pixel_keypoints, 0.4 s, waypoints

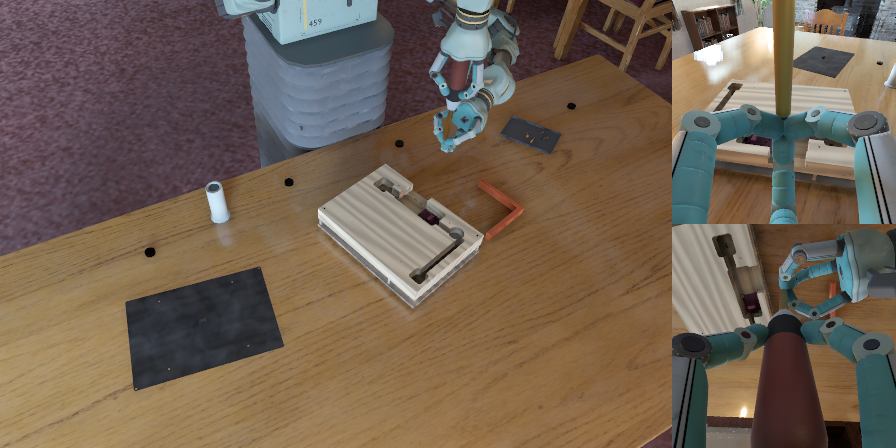R 251 -278 1101, 0 64 77, 100 -3 2, 26, tips 0 -22 145, 21 11 146, -14 9 143. L 246 -185 1220, -62 67 -40, -71 -70 -8, 0, tips 0 7 133, 7 -4 133, -6 -4 132. Base. Camera 1002, 1 -64 -77

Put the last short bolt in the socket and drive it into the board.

R630221501611299501626299501t498523488i470482479m525484481 L633333500t500496498i496505497m504502497 B500499500
